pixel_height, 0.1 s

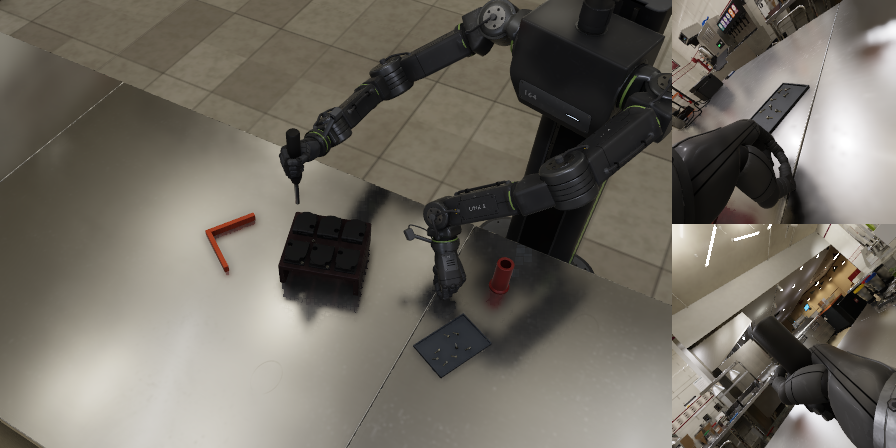R -89 1022 1007, 9 -7 -99, -99 -13 -8, 0, tips 30 53 86, 17 30 60, 5 28 59, -7 25 56, -18 24 54. L 238 1320 901, -8 100 -2, -28 0 96, 0, tips 15 -34 90, 16 -44 92, 5 -37 56, -9 -35 50, -18 -34 46. Base. Camera 1326, 0 76 65, 100 0 0

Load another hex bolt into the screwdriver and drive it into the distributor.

R295172304501500500500t499502499i500508488m500509488r498512486l499510484 L438293006500500500501t500499499i500502499m500500501r500501501l500500500 B500500500
